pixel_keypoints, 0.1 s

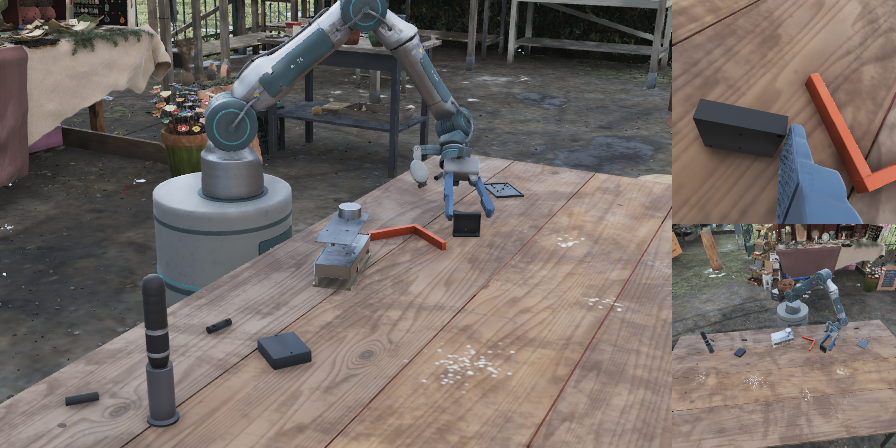R 275 -24 1966, -8 89 -46, -100 -5 8, 78. Base. Camera 703, 1 -94 -34

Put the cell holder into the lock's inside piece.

R614418500635485500590482501 B500500500
